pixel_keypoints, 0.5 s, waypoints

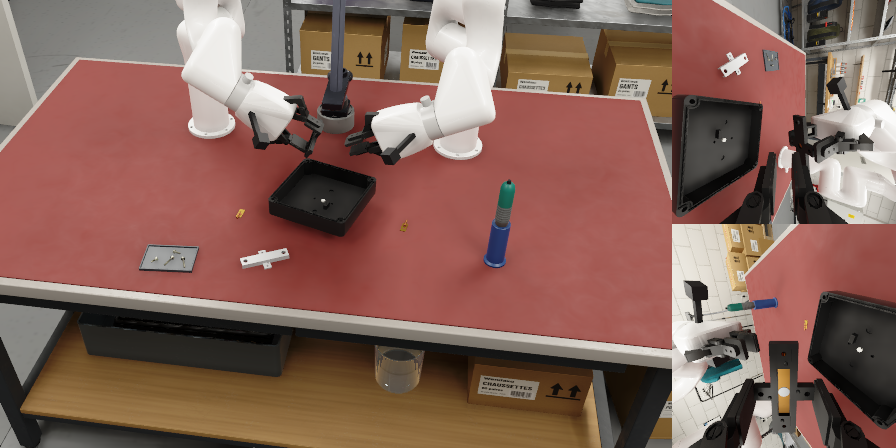R -64 -191 1587, 84 48 26, -51 52 68, 57. L 48 -166 1551, -89 24 38, -41 -76 -50, 15. Camera 1869, 0 -76 -64

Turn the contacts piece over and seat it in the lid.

R468337516496407547470406532 L581361526543411547556425539
